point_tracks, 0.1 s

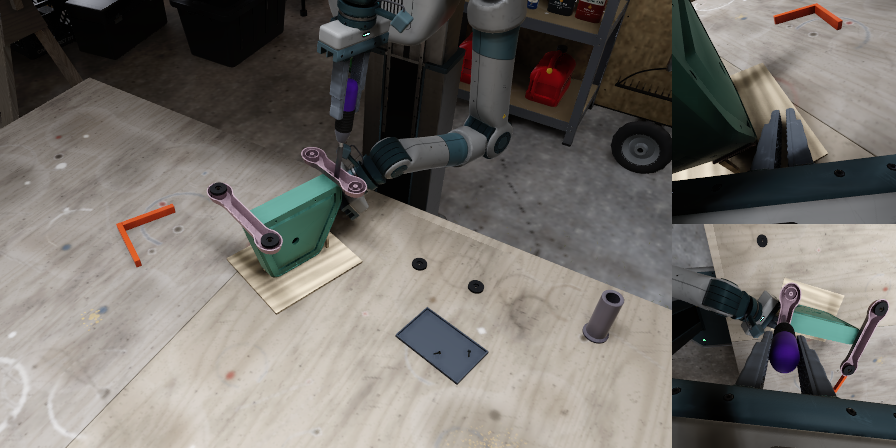R 16 -213 1121, -11 74 67, -69 42 -58, 33. L -90 7 1358, -79 57 22, -29 -67 69, 8. Base. Camera 976, 0 -72 -70
0: (352.2, 45.5, 1.042)
1: (353.8, 102.2, 1.137)
2: (334.0, 111.3, 1.106)
10: (337.4, 194.6, 1.331)
11: (292.8, 221.8, 1.367)
12: (295.9, 230.3, 1.348)
base: (0.000, 0.000, 0.000)

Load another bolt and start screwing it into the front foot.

0: (352.7, 45.4, 1.043)
1: (347.5, 106.0, 1.126)
2: (339.6, 109.2, 1.113)
10: (336.5, 201.1, 1.345)
11: (294.3, 229.0, 1.386)
12: (297.4, 237.8, 1.367)
